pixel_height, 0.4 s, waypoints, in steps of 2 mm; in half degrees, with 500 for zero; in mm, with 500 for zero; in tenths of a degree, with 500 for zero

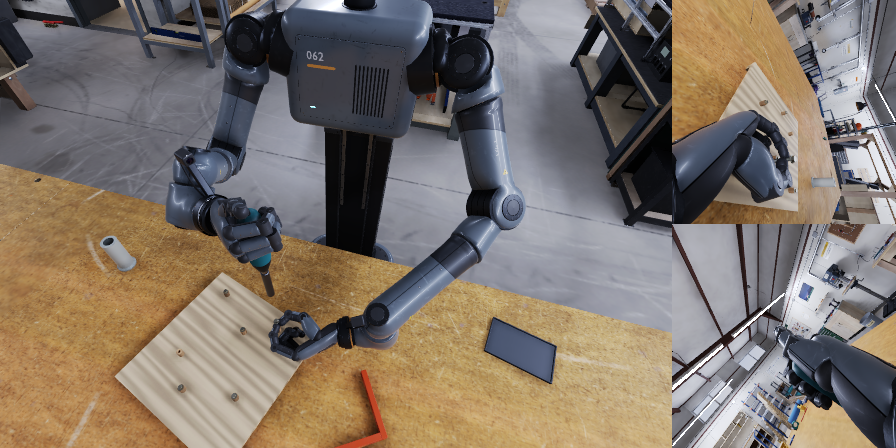R -54 330 295, 97 -25 6, 2 -17 -99, 0, tips 69 94 79, 24 40 80, 6 36 75, -12 29 66. L -116 672 292, -84 -9 53, 51 -44 74, 0, tips 17 -39 107, 24 -52 109, 6 -44 70, -13 -41 62. Base. Camera 1542, 1 76 65, 100 -2 0

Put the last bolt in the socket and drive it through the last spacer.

R291222597500495501500t497502500i500500495m500502495r500503495 L274321435500506499500t501498499i500504498m500500499r500500500
